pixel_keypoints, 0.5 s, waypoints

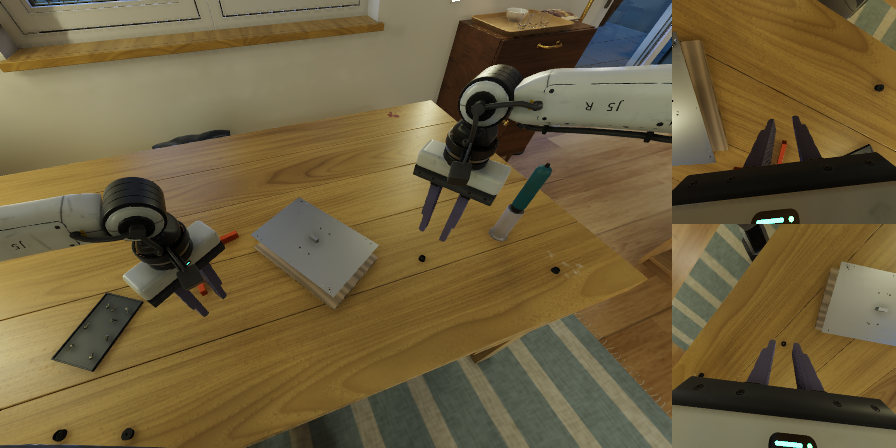R 195 9 544, 0 66 75, -80 -45 39, 32. L -243 148 534, 0 64 77, -58 63 -52, 32. Base. Camera 1356, 0 -65 -76

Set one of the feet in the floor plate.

R602487748597546711579527711 L241668363276724383305683391 B500500500
